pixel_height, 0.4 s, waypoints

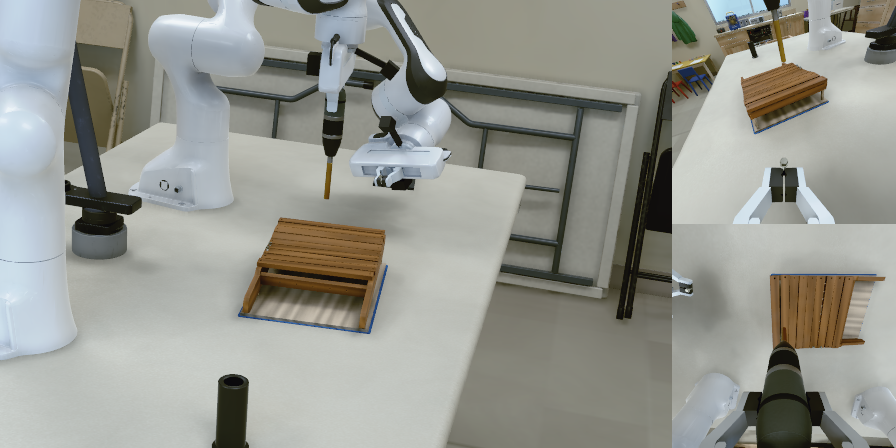R 32 437 1851, 0 100 -1, -14 -1 -99, 37. L 146 637 2041, -43 32 -85, -85 19 50, 2. Camera 751, 3 34 94, 100 -8 0

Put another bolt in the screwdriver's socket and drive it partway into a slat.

R368081339501500499465 L374184126487495527499
